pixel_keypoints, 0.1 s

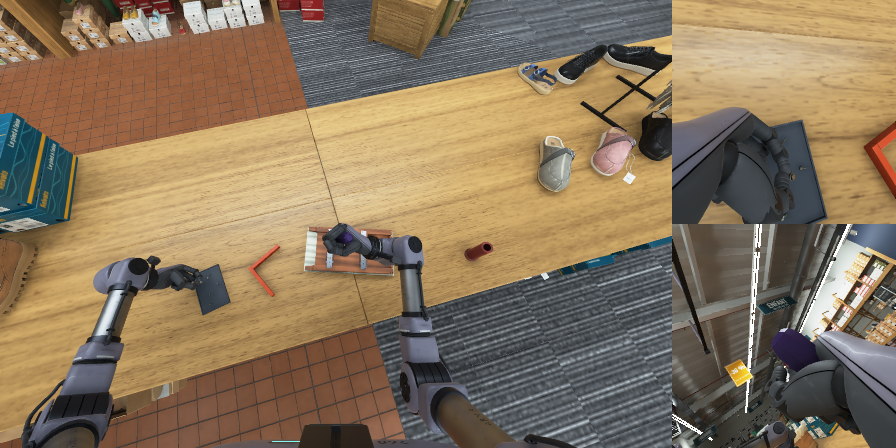R -36 67 598, -83 42 -37, -39 -91 -16, 0, tips 35 64 103, 21 39 66, 5 38 66, -11 34 62, -26 31 59. L -448 197 814, 75 52 42, 29 31 -91, 0, tips 15 -41 108, 21 -50 109, 5 -44 66, -12 -42 59, -27 -39 54. Base. Head 0 69. Camera 1645, 0 -36 -93

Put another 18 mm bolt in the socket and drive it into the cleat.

R523508498486545499483534499t500501499i499506493m501509491r501508492l499509489 L332562491367590511367587509t502494497i500505497m500499498r500499498l500500499 B500500500
